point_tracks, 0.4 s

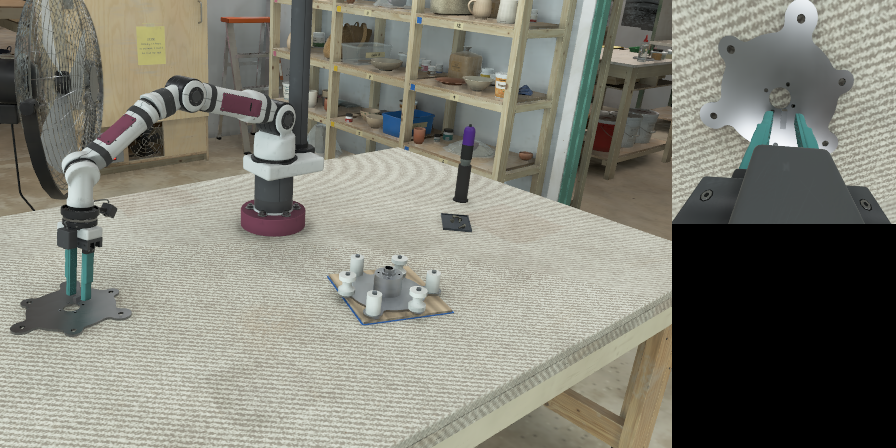R -508 133 1291, -12 96 25, -89 -22 41, 29. Camera 1419, 6 -93 -37
0: (78.9, 232.2, 1.261)
1: (86.7, 293.6, 1.281)
2: (68.8, 287.2, 1.301)

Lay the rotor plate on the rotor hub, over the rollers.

0: (79.4, 235.8, 1.263)
1: (87.2, 297.1, 1.283)
2: (69.3, 290.6, 1.303)
